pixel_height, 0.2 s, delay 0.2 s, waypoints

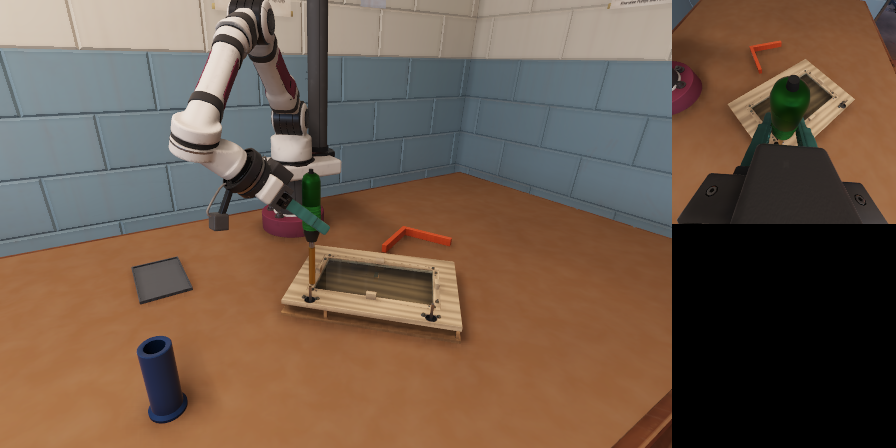R -31 259 587, 62 67 41, 55 0 -83, 31. Camera 426, 1 40 91, 100 -2 0

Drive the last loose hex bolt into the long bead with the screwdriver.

R315222167500500500469
